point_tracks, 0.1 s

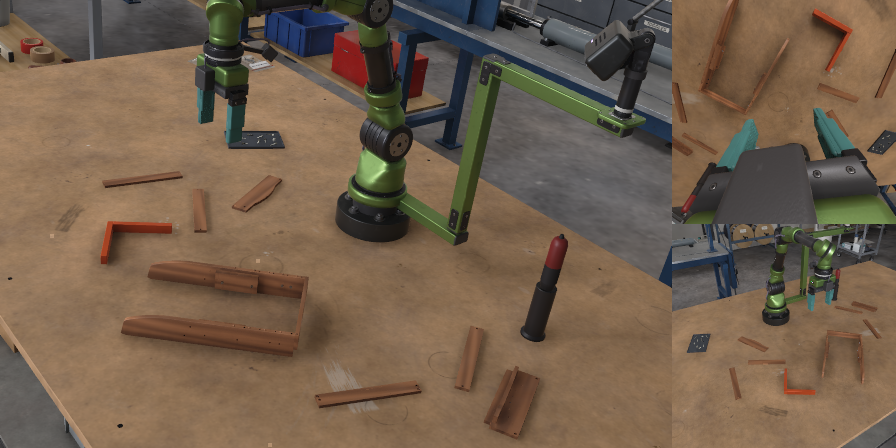R -209 -177 1477, -12 85 51, -64 -46 62, 81. Camera 1696, 11 -85 -51
0: (221.8, 61.1, 1.416)
1: (234.5, 135.6, 1.446)
2: (203.5, 114.1, 1.509)

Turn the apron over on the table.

0: (247.1, 78.4, 1.412)
1: (259.5, 152.7, 1.443)
2: (225.8, 130.6, 1.503)
